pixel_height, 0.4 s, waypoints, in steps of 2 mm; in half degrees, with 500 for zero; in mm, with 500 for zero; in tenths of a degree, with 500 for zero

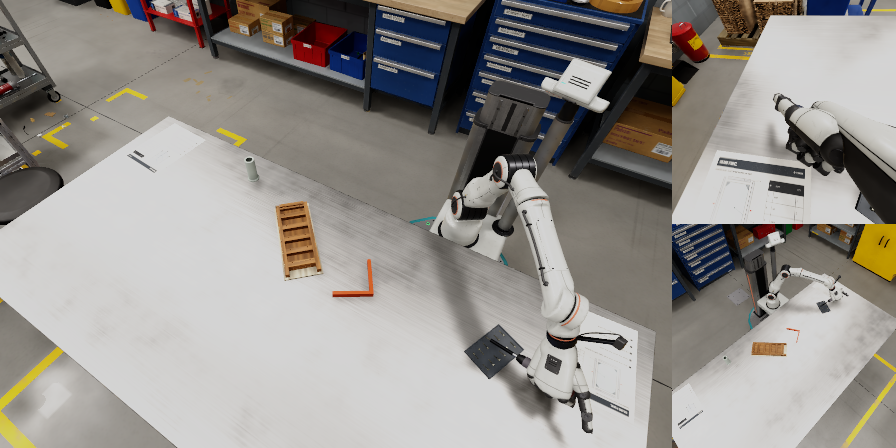R 633 1059 273, 61 79 -6, -56 38 -74, 0, tips 92 136 113, 31 59 95, 7 55 90, -17 53 79, -41 61 93. Base. Camera 1847, 0 78 63, 100 0 0

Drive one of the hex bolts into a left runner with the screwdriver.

R576393394500500501500t499501500i501503496m500503497r500501497l500501500 B500501500
